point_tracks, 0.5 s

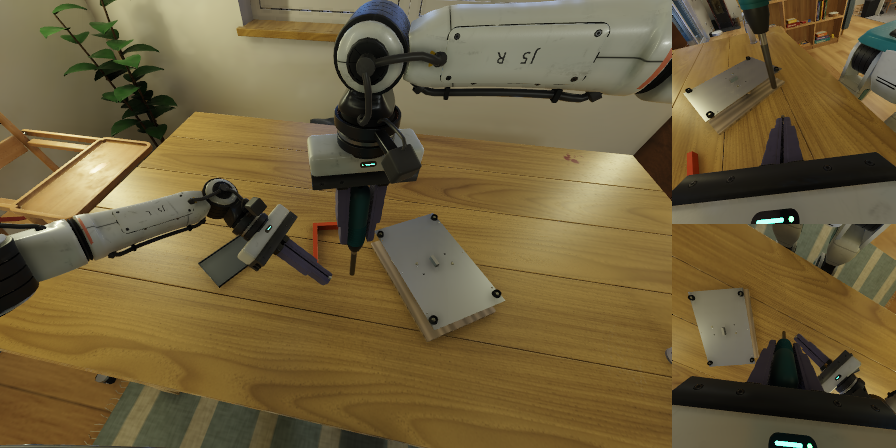R 32 14 440, -1 65 76, -99 10 -10, 31. L -26 111 578, 76 61 23, -39 70 -60, 2. Base. Camera 1358, 0 -65 -76
0: (360.9, 172.0, 0.349)
1: (370.7, 230.0, 0.443)
2: (339.4, 233.3, 0.438)
10: (276.4, 241.7, 0.551)
11: (320.5, 280.2, 0.571)
12: (324.7, 271.8, 0.584)
base: (0.000, 0.000, 0.000)

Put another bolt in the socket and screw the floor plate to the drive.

0: (360.8, 171.7, 0.348)
1: (361.4, 230.8, 0.440)
2: (348.7, 232.1, 0.438)
10: (285.7, 261.9, 0.546)
11: (341.1, 284.6, 0.558)
12: (342.5, 276.0, 0.571)
